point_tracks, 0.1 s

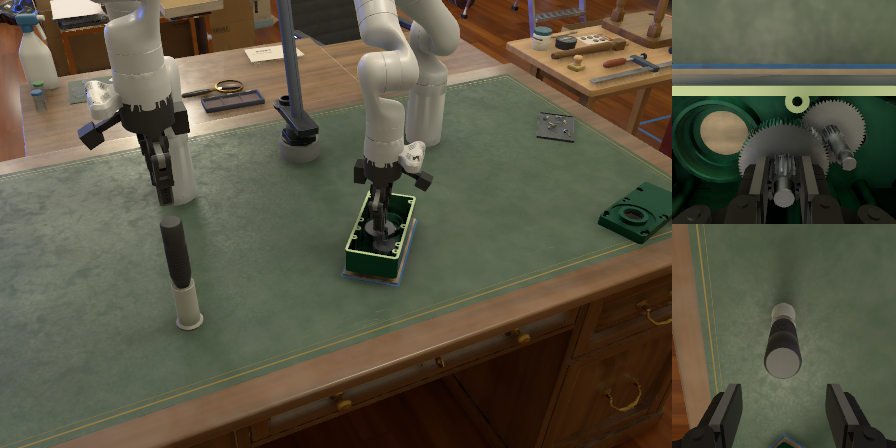R -267 -63 960, 0 80 60, -40 -55 73, 54. L 90 -15 1272, 0 80 60, -26 58 -78, 19. Camera 829, 0 -80 -60
0: (146.0, 110.1, 0.888)
1: (164.9, 194.0, 0.933)
2: (155.1, 169.6, 0.987)
10: (381.9, 164.7, 1.201)
11: (377.3, 221.1, 1.257)
12: (381.2, 210.1, 1.287)

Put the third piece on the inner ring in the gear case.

0: (146.0, 110.0, 0.888)
1: (164.8, 193.9, 0.933)
2: (155.1, 169.5, 0.987)
10: (381.8, 165.2, 1.203)
11: (376.5, 223.5, 1.254)
12: (381.8, 208.5, 1.296)
